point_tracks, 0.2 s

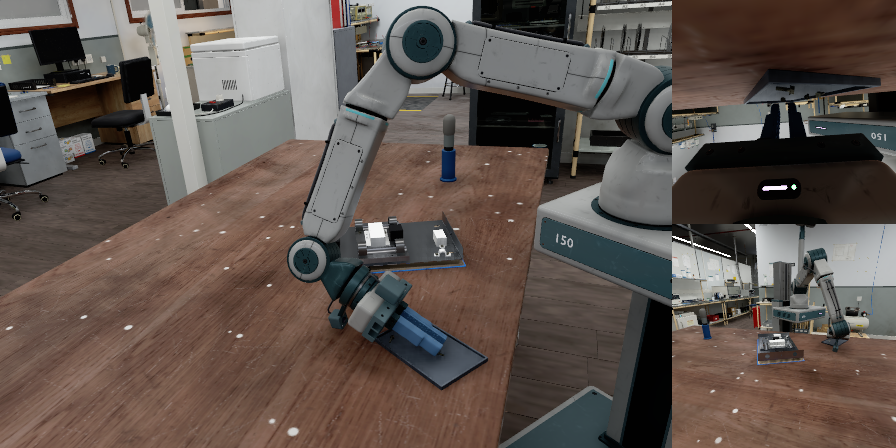R 146 175 752, 81 54 -22, 47 -38 79, 12. Base. Camera 497, -7 -91 -40
0: (367.0, 294.3, 0.778)
1: (430.3, 347.1, 0.740)
2: (437.0, 335.0, 0.765)
base: (0.000, 0.000, 0.000)

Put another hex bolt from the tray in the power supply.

0: (364.5, 297.4, 0.776)
1: (429.7, 348.2, 0.741)
2: (435.3, 335.8, 0.767)
